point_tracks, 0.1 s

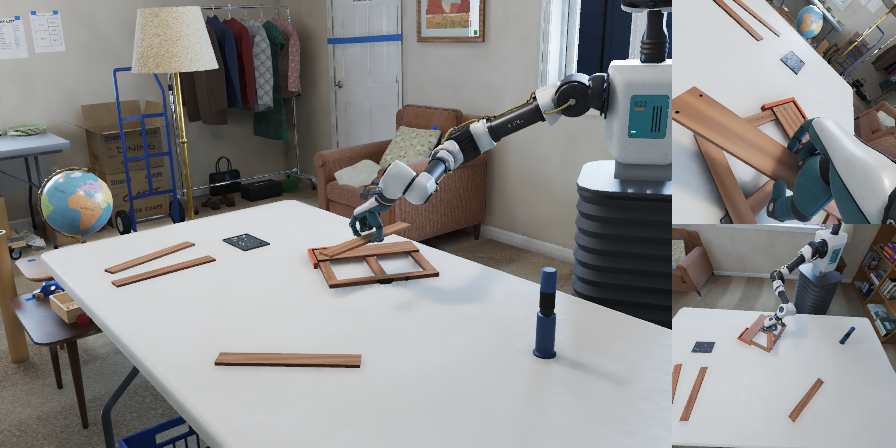R 85 49 1848, 3 96 29, -67 -19 72, 25, tips 16 20 107, 16 74 107, 6 45 63, -10 43 56, -22 42 51. Base. Camera 692, -4 -96 -29
0: (364.9, 198.8, 1.813)
1: (371.5, 242.5, 1.831)
2: (360.1, 239.0, 1.864)
3: (0.016, 0.020, 0.107)
4: (0.016, 0.074, 0.107)
5: (0.006, 0.045, 0.063)
6: (-0.010, 0.043, 0.056)
7: (-0.022, 0.042, 0.051)
base: (0.000, 0.000, 0.000)

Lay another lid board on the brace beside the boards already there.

0: (366.2, 201.3, 1.844)
1: (370.6, 243.8, 1.868)
2: (364.5, 241.1, 1.892)
3: (0.017, 0.030, 0.104)
4: (0.018, 0.063, 0.104)
5: (0.007, 0.045, 0.063)
6: (-0.011, 0.043, 0.056)
7: (-0.021, 0.042, 0.051)
